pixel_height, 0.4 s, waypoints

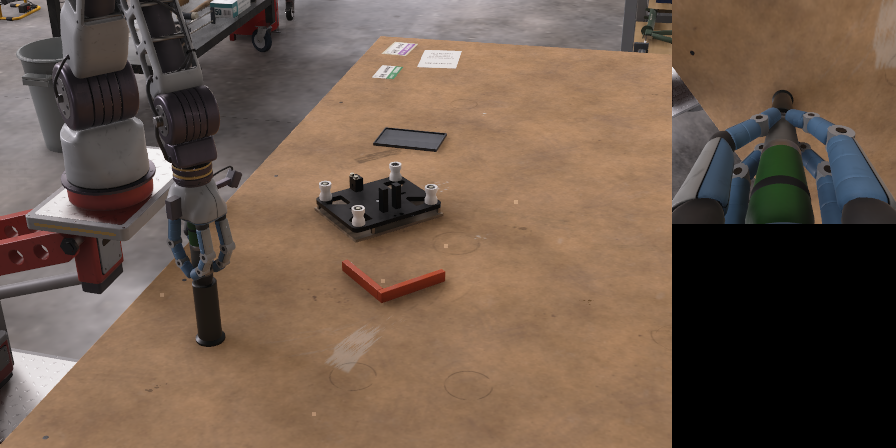R -236 791 1382, 0 100 0, 76 0 -65, 4, tips 21 -10 144, 18 10 145, -18 3 145, -18 -7 146. Base. Camera 928, -2 46 89, 100 4 0

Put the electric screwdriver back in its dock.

R202266136500500500548t498475502i500528501m500535501r500469501 B500500500
